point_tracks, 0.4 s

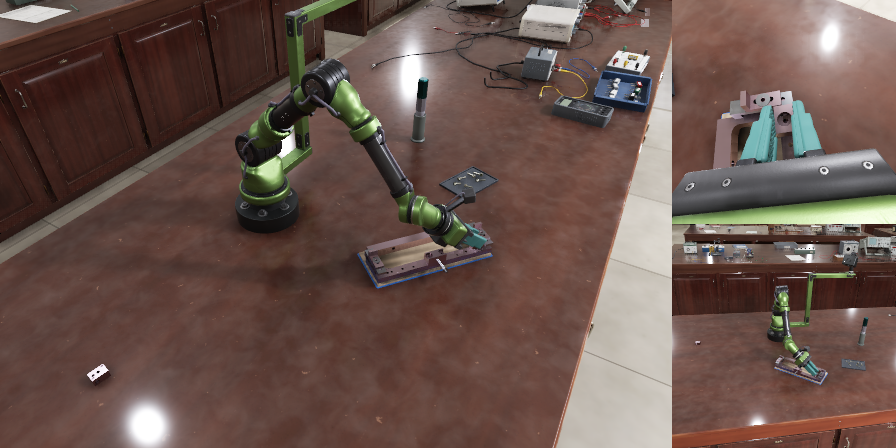R 327 33 1136, 76 29 58, 33 59 -73, 21. Camera 1572, -2 -77 -63
0: (442.1, 222.2, 1.066)
1: (469.7, 231.7, 1.151)
2: (479.3, 242.6, 1.120)

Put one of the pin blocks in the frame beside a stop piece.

0: (443.3, 224.9, 1.072)
1: (473.2, 236.9, 1.149)
2: (477.8, 242.1, 1.134)
